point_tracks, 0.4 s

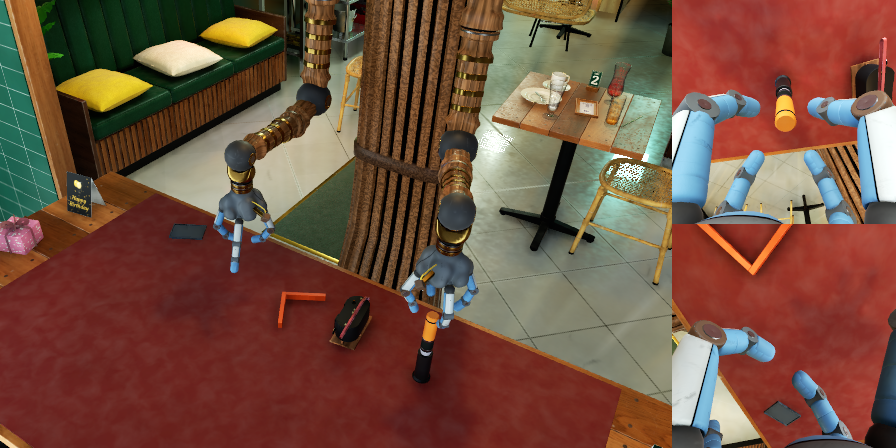R -264 49 1762, -4 81 59, -100 -8 3, 36, tips 0 -28 163, 146 0 157, 0 28 163, -145 0 158. L 242 197 1467, -5 79 61, -99 2 -11, 84, tips 0 52 179, 51 0 178, 0 -52 179, -52 0 179. Base. Camera 1267, 4 -81 -58
0: (242.1, 205.7, 1.692)
1: (253.6, 240.6, 1.761)
2: (234.5, 239.1, 1.763)
3: (0.000, -0.028, 0.163)
4: (0.146, 0.000, 0.157)
5: (0.000, 0.028, 0.163)
6: (-0.145, 0.000, 0.158)
10: (443.3, 267.4, 1.394)
11: (414.2, 305.3, 1.461)
12: (456.2, 304.0, 1.473)
13: (0.000, 0.052, 0.179)
14: (0.051, 0.000, 0.178)
15: (0.000, -0.052, 0.179)
16: (-0.052, 0.000, 0.179)
base: (0.000, 0.000, 0.000)

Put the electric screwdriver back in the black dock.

done
